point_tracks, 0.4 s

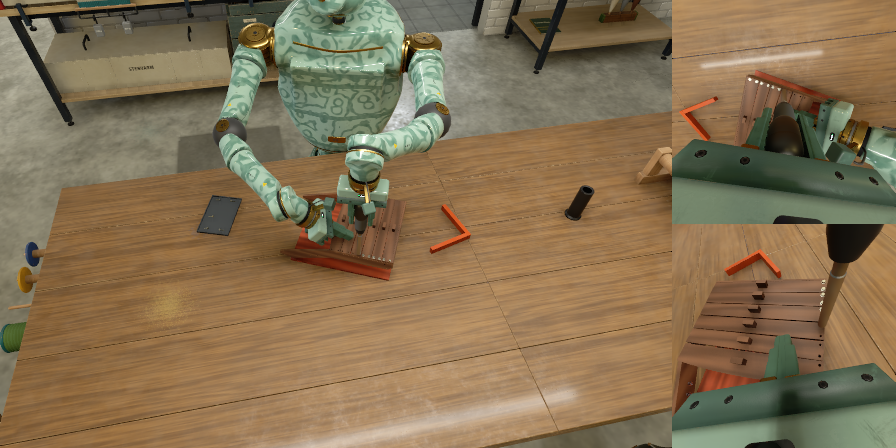R 32 29 1250, 76 38 52, 7 76 -64, 0. L 60 -12 1114, 0 64 77, -99 -11 9, 34. Base. Camera 1068, 0 -64 -77
0: (311.6, 216.9, 1.187)
1: (346.7, 231.1, 1.256)
2: (347.3, 236.9, 1.244)
10: (362.5, 182.8, 1.022)
11: (348.9, 216.8, 1.117)
12: (371.3, 219.4, 1.112)
base: (0.000, 0.000, 0.000)

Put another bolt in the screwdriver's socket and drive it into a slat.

0: (311.7, 217.5, 1.188)
1: (346.5, 231.2, 1.259)
2: (347.3, 238.0, 1.244)
10: (364.0, 182.8, 1.021)
11: (357.0, 217.7, 1.115)
12: (365.3, 218.7, 1.113)
base: (0.000, 0.000, -0.001)
